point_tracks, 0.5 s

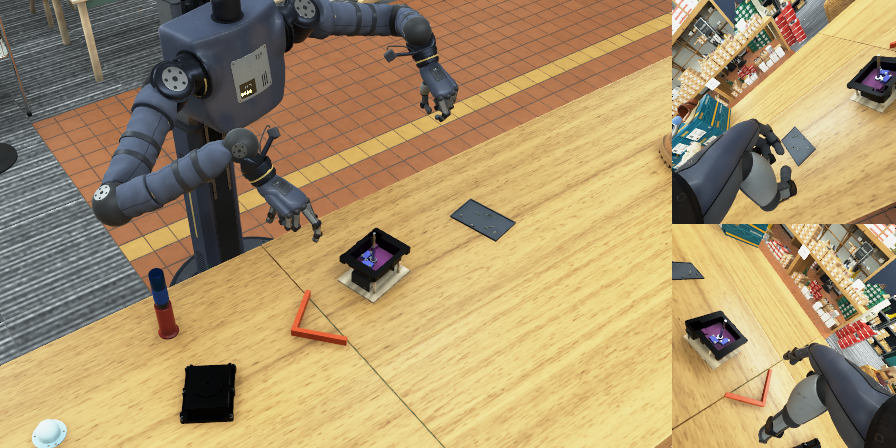R -94 6 1711, 0 74 67, 90 29 -33, 96, tips 15 -12 123, 24 106 124, 7 106 125, -10 40 66, -22 39 60. L 252 -275 2018, 0 74 67, -58 -55 60, 8, tips 17 -30 106, 18 -64 108, 6 -43 74, -10 -40 66, -21 -39 60. Base. Camera 1415, -1 -74 -67
0: (289.9, 182.9, 1.631)
1: (269.1, 217.9, 1.730)
2: (315.8, 233.4, 1.692)
3: (0.015, -0.012, 0.123)
4: (0.024, 0.106, 0.124)
5: (0.007, 0.106, 0.125)
6: (-0.010, 0.040, 0.066)
7: (-0.022, 0.039, 0.060)
10: (436.6, 76.0, 1.937)
11: (429.1, 113.8, 2.026)
12: (436.2, 118.9, 2.009)
13: (0.017, -0.030, 0.106)
14: (0.018, -0.064, 0.108)
15: (0.006, -0.043, 0.074)
16: (-0.010, -0.040, 0.066)
17: (-0.021, -0.039, 0.060)
base: (0.000, 0.000, 0.000)

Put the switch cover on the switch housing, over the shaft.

0: (295.3, 201.5, 1.605)
1: (277.8, 232.1, 1.714)
2: (317.7, 255.9, 1.658)
4: (0.023, 0.105, 0.124)
6: (-0.010, 0.040, 0.067)
7: (-0.021, 0.039, 0.060)
13: (0.017, -0.031, 0.106)
14: (0.018, -0.064, 0.107)
base: (0.000, 0.000, 0.001)
